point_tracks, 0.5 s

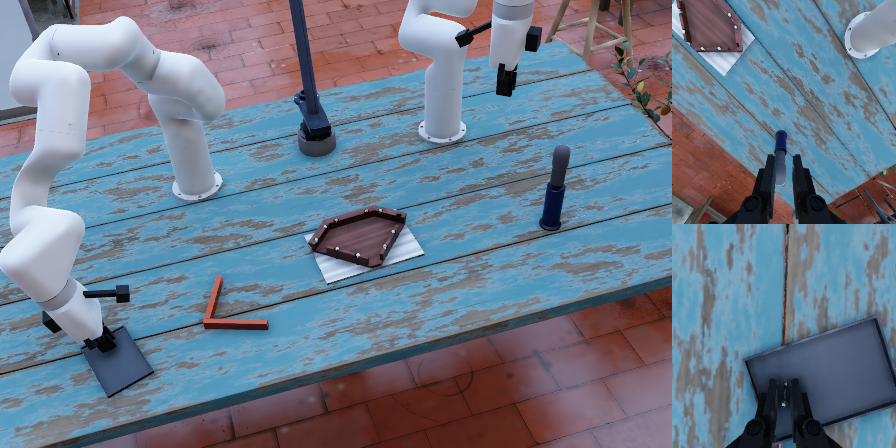R -464 227 1422, 32 65 69, 30 62 -72, 13. L 345 -289 1447, 8 74 66, 43 -63 65, 17. Camera 1113, -7 -74 -67
0: (67.0, 302.6, 1.339)
1: (101.4, 330.9, 1.434)
2: (102.5, 343.2, 1.410)
10: (510.6, 25.2, 1.367)
11: (508.1, 75.7, 1.459)
12: (503.1, 84.9, 1.434)

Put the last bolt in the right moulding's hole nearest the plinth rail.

0: (60.9, 300.9, 1.333)
1: (99.5, 327.8, 1.428)
2: (100.4, 340.3, 1.403)
10: (510.7, 25.3, 1.367)
11: (508.1, 75.8, 1.459)
12: (503.1, 84.9, 1.434)
